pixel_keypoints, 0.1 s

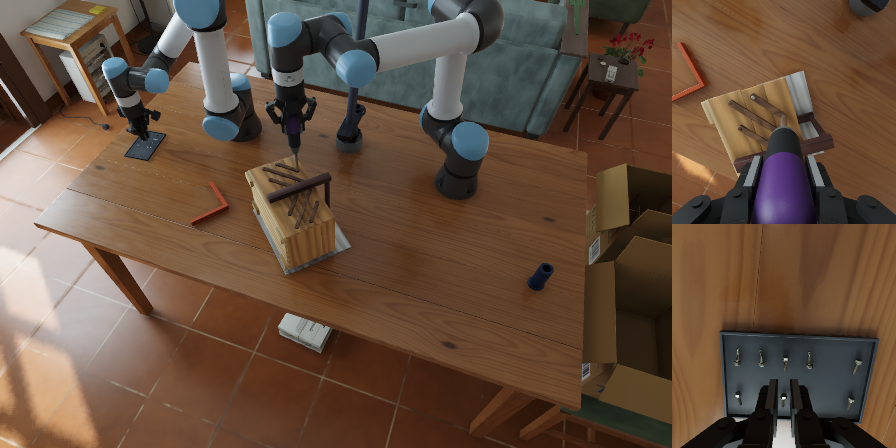R -714 -336 1651, -1 60 80, -20 78 -59, 10. L -117 -267 1204, -1 60 80, 98 -14 11, 35. Camera 1169, 0 -60 -80

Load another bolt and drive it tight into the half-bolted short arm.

R297325500 L453298502464352502448355502
